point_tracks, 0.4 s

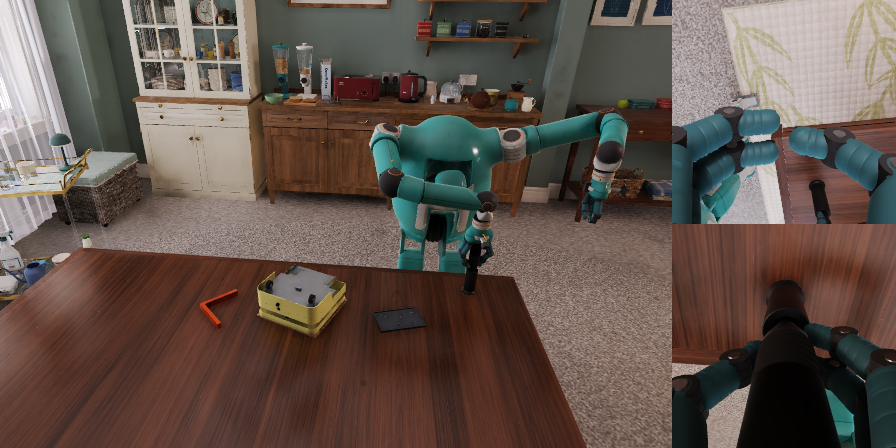R 472 132 1520, -1 86 51, -100 1 -3, 22, tips 0 -20 145, 12 21 147, -12 16 146. L 834 -11 1460, -1 89 46, -27 44 -86, 6, tips 0 12 129, 12 -11 131, -12 -11 131. Base. Camera 922, 1 -89 -46
0: (478.8, 231.8, 1.459)
1: (478.7, 261.5, 1.521)
2: (466.7, 261.6, 1.520)
3: (0.000, -0.020, 0.145)
4: (0.012, 0.021, 0.147)
5: (-0.012, 0.016, 0.146)
10: (598.5, 185.9, 1.405)
11: (589.0, 221.3, 1.449)
12: (587.3, 218.0, 1.471)
13: (0.000, 0.012, 0.129)
14: (0.012, -0.011, 0.131)
15: (-0.012, -0.011, 0.131)
base: (0.000, 0.000, 0.000)

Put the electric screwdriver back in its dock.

0: (478.6, 232.6, 1.460)
1: (476.4, 262.3, 1.522)
2: (468.7, 262.4, 1.521)
3: (0.000, 0.010, 0.130)
4: (0.012, -0.008, 0.133)
5: (-0.012, -0.002, 0.139)
10: (598.5, 185.8, 1.405)
11: (589.0, 221.3, 1.449)
12: (587.3, 217.9, 1.471)
13: (0.000, 0.011, 0.130)
